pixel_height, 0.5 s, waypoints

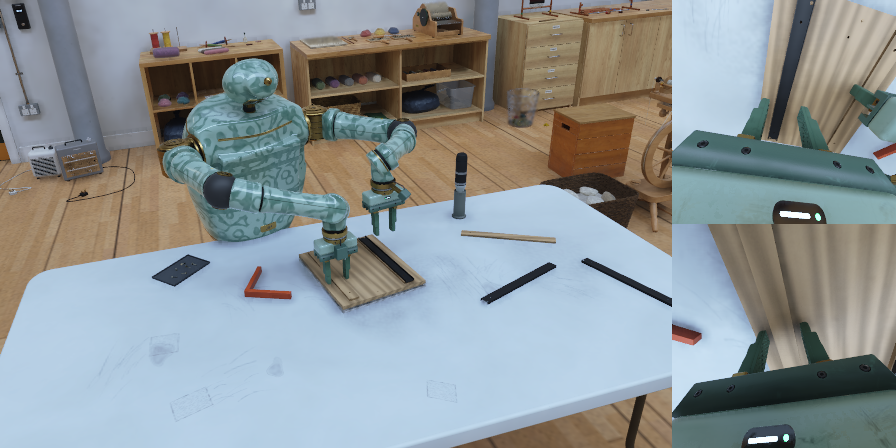R -43 859 1352, -1 100 -1, 91 1 42, 44. L 97 766 1449, 1 100 1, -91 1 -42, 41. Base. Camera 893, -2 46 89, 100 5 0

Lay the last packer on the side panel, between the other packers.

R334249118500500500500 L383228126500500500500
